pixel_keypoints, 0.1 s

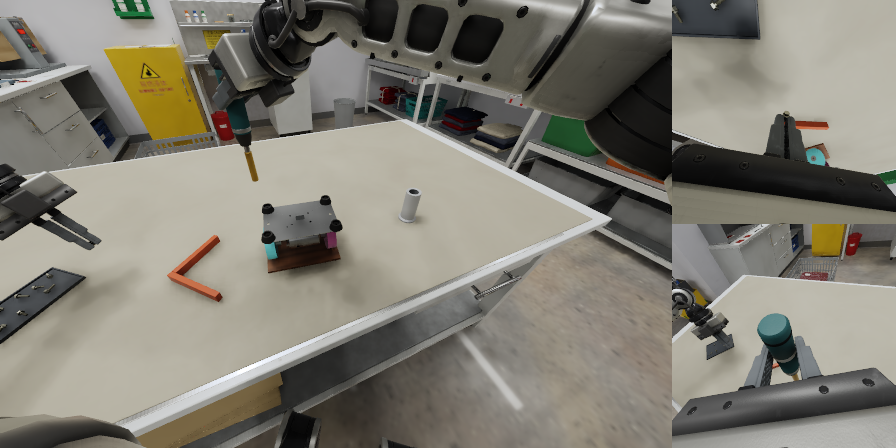R -163 -200 354, -73 6 68, 54 -56 63, 31. L -468 33 424, 39 67 63, 39 -74 55, 3. Base. Head 13 42. Camera 412, 0 -75 -67

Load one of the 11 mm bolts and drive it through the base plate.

R437245498386315508407307490 L190443527274509506266519522 B500500500 E500500
